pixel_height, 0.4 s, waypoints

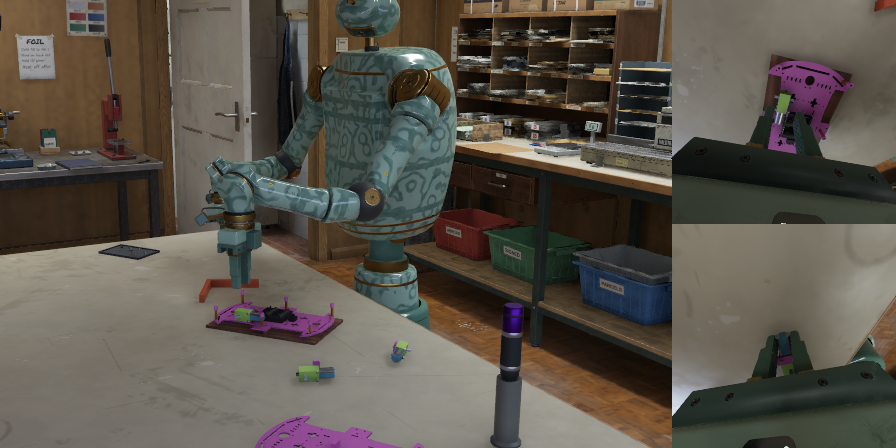R -295 589 2271, 14 99 -9, 63 -2 78, 19. L -202 522 1696, 0 100 0, 39 0 92, 28. Base. Camera 626, 0 23 97, 100 -1 0

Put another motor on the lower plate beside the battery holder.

R230229079500500500481 L240280105499500500500 B500500500
